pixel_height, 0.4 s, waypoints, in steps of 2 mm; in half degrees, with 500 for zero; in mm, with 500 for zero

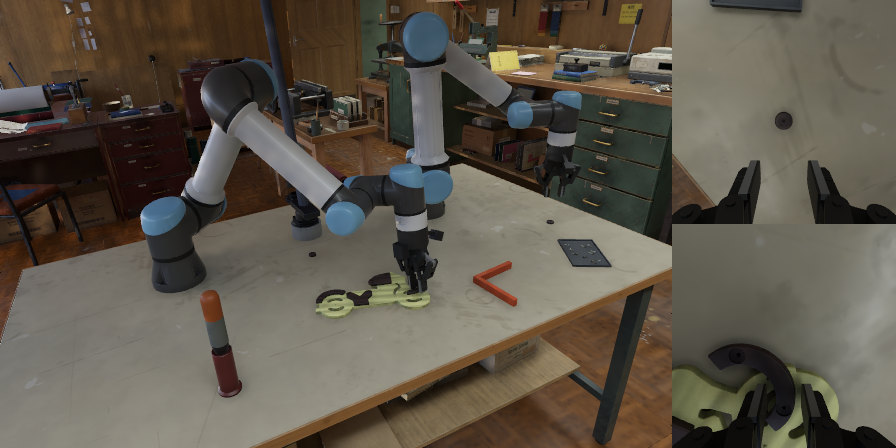R 161 646 975, 8 99 -11, 59 -13 -80, 27. L 645 574 1339, 0 100 0, -100 0 9, 37. Camera 1445, -3 44 90, 100 7 0

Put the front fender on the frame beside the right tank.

R416280399500500500473 L552188435
